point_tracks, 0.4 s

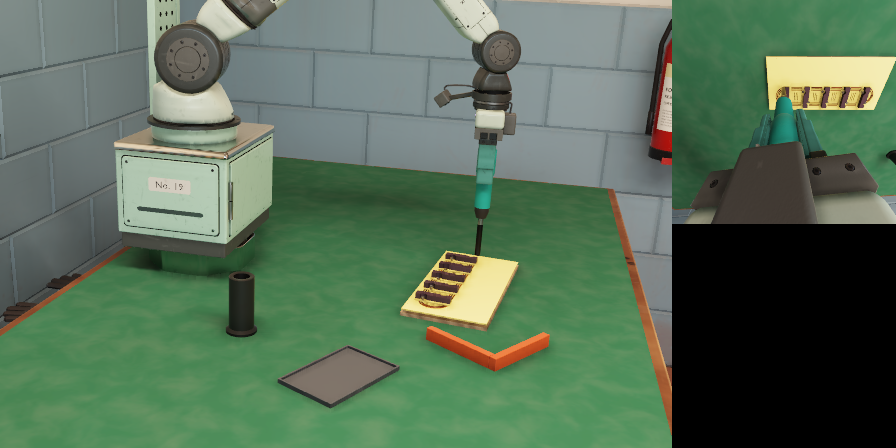R 271 -91 1518, -3 95 31, -17 30 -94, 34. Camera 552, 4 -95 -31
0: (489.6, 108.1, 1.482)
1: (483.7, 169.9, 1.544)
2: (483.5, 177.0, 1.493)

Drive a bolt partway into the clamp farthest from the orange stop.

0: (486.7, 107.1, 1.485)
1: (480.9, 171.0, 1.531)
2: (480.8, 173.6, 1.512)
